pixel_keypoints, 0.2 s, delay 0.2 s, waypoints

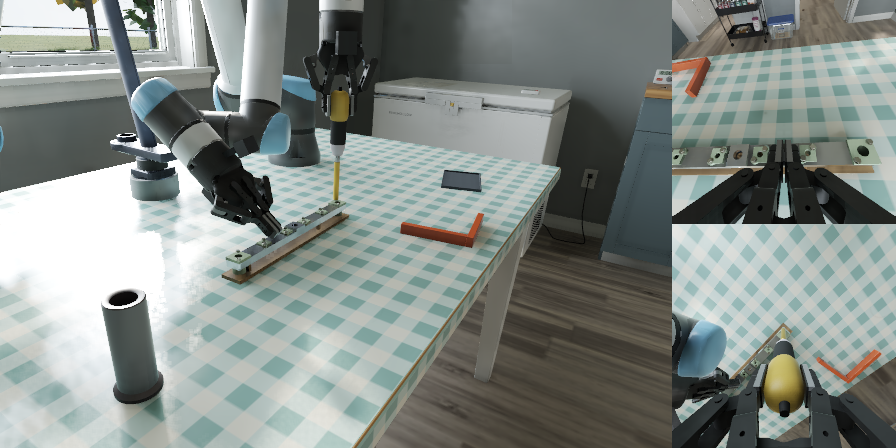R 6 -223 829, -2 93 36, 98 -6 20, 36. L -112 -2 732, 68 73 -6, -52 42 -74, 2. Camera 342, 3 -92 -39

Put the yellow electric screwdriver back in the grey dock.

R493149407480266414505267413 L382409496425495495436485500
